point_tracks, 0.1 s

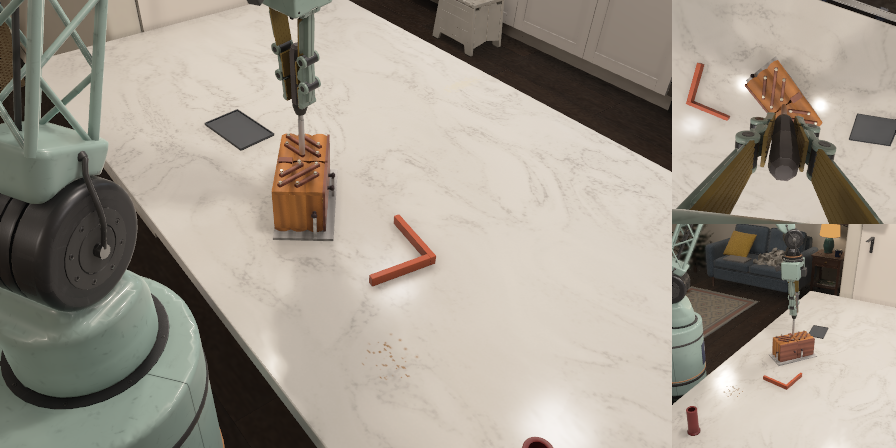R -66 -237 1137, 4 72 69, -68 -48 55, 28. Base. Camera 822, 0 -76 -65
0: (291.5, 24.5, 1.054)
1: (306.7, 93.3, 1.124)
2: (288.8, 83.1, 1.150)
base: (0.000, 0.000, 0.000)

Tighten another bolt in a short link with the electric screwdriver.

0: (288.8, 27.3, 1.046)
1: (299.1, 93.3, 1.124)
2: (291.5, 89.0, 1.135)
